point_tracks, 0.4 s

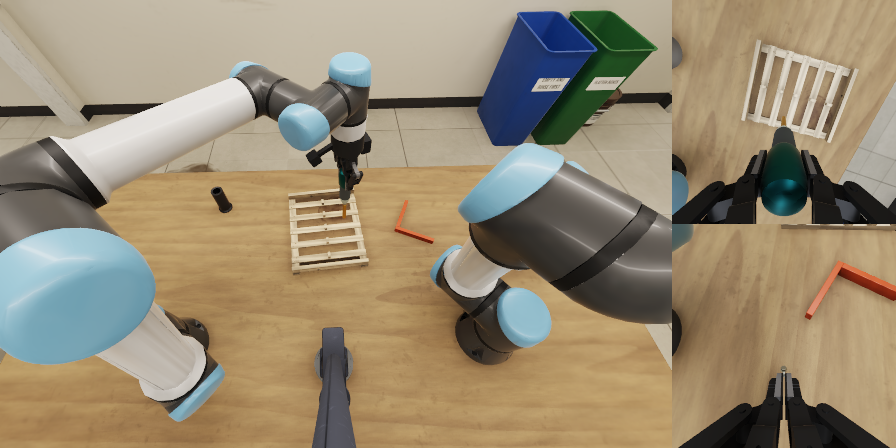R 443 38 879, -44 55 71, -16 -83 54, 2. L 26 -120 740, 0 54 84, -38 -78 50, 37. Camera 850, 0 -53 -85
0: (513.9, 213.0, 0.794)
1: (480.8, 238.4, 0.873)
2: (477.8, 232.3, 0.885)
10: (346.4, 140.3, 0.639)
11: (340.6, 169.1, 0.755)
12: (349.4, 184.5, 0.726)

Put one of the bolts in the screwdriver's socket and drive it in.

0: (480.4, 203.9, 0.833)
1: (449.0, 231.3, 0.889)
2: (445.4, 226.2, 0.899)
10: (346.4, 139.9, 0.639)
11: (341.4, 170.1, 0.751)
12: (348.6, 182.8, 0.728)
